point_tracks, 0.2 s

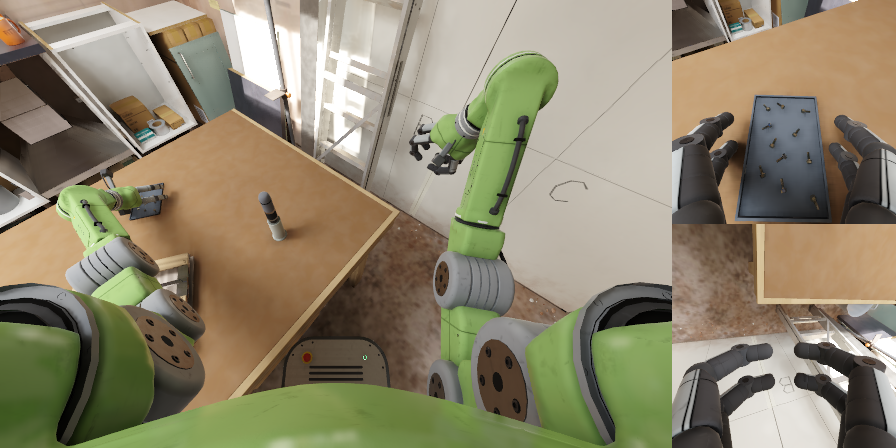R 229 -166 586, -14 14 98, -79 -61 -3, 20, tips 18 -18 131, 18 18 131, -18 18 131, -18 -18 131. L -683 -99 820, -20 -20 96, 96 -24 15, 112, tips 18 64 146, 18 -64 147, -18 -64 147, -18 64 147. Base. Head 0 58. Camera 1430, 0 -53 -85
0: (457.0, 132.5, 0.469)
1: (431.8, 162.1, 0.587)
2: (419.5, 152.4, 0.586)
3: (0.018, -0.018, 0.131)
4: (0.018, 0.018, 0.131)
5: (-0.018, 0.018, 0.131)
6: (-0.018, -0.018, 0.131)
10: (118.2, 198.3, 0.705)
11: (161.9, 190.8, 0.830)
12: (121.5, 199.2, 0.810)
13: (0.018, 0.064, 0.146)
14: (0.018, -0.064, 0.147)
15: (-0.018, -0.064, 0.147)
16: (-0.018, 0.064, 0.147)
base: (0.000, 0.000, 0.000)
head: (0.000, 1.011)

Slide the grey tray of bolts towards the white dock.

0: (457.0, 132.6, 0.469)
1: (431.8, 162.1, 0.587)
2: (419.5, 152.4, 0.586)
10: (119.3, 198.9, 0.707)
11: (162.7, 191.4, 0.832)
12: (122.3, 199.7, 0.812)
14: (0.018, -0.064, 0.146)
15: (-0.018, -0.063, 0.146)
16: (-0.018, 0.064, 0.146)
